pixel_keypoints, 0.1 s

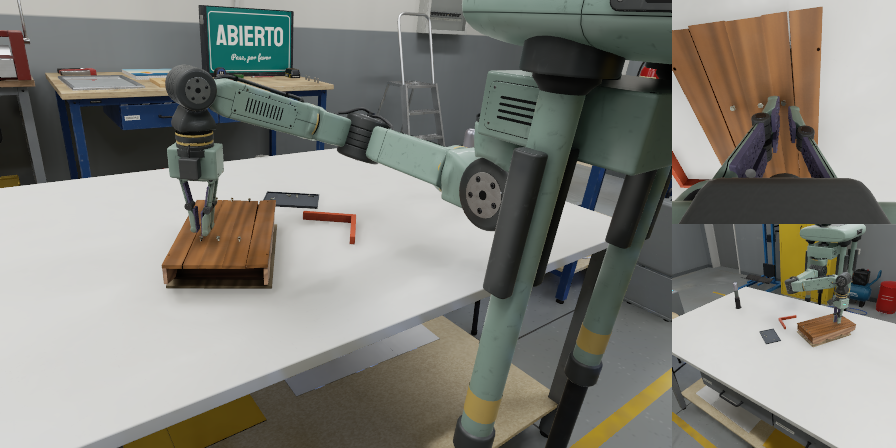R -252 -2 874, -5 91 40, -100 -6 1, 11. Base. Camera 460, 5 -91 -40

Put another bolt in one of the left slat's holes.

R367385521379477519363476521 B500500500
